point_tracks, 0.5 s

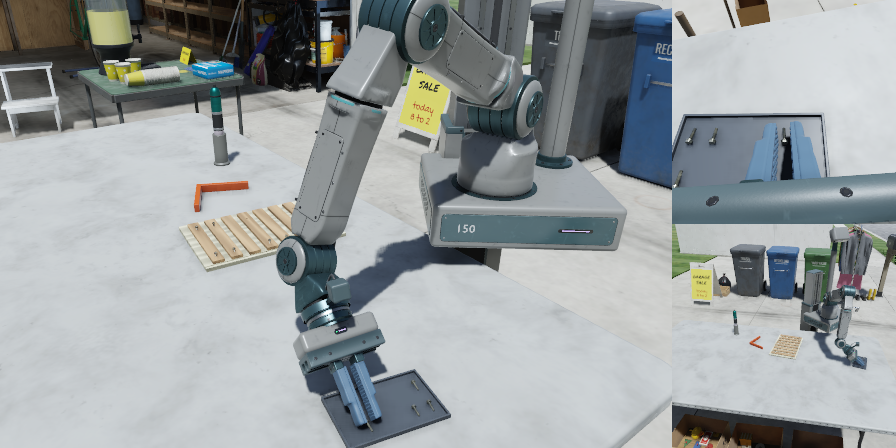R 39 244 710, 36 86 -35, -89 21 -41, 11. Base. Camera 556, 0 -90 -44
0: (331.2, 325.6, 0.753)
1: (375.1, 407.6, 0.716)
2: (354.4, 415.9, 0.704)
base: (0.000, 0.000, 0.000)

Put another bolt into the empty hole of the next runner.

0: (331.3, 328.1, 0.755)
1: (371.5, 411.3, 0.716)
2: (358.1, 416.7, 0.708)
